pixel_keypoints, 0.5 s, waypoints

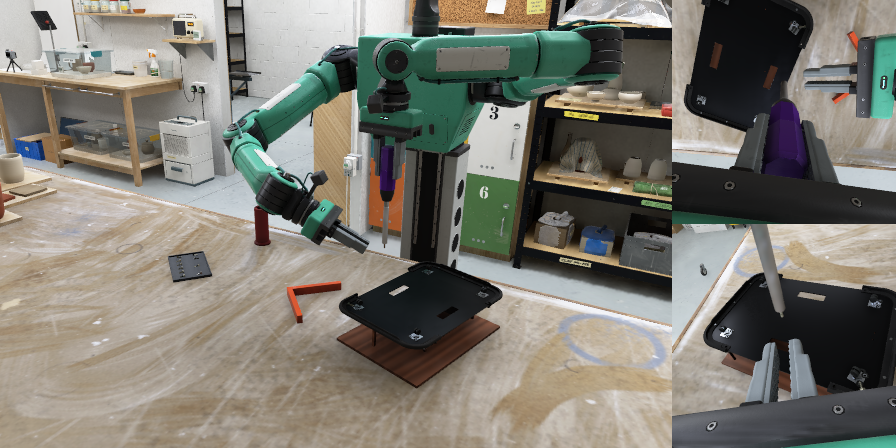R 54 44 1131, 85 52 -4, -27 37 -89, 11. L 102 -103 1056, -1 93 38, -83 -22 52, 29. Base. Camera 650, 1 -92 -38

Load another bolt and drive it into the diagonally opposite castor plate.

R476486500 L554326500542416497560422502 B500514500
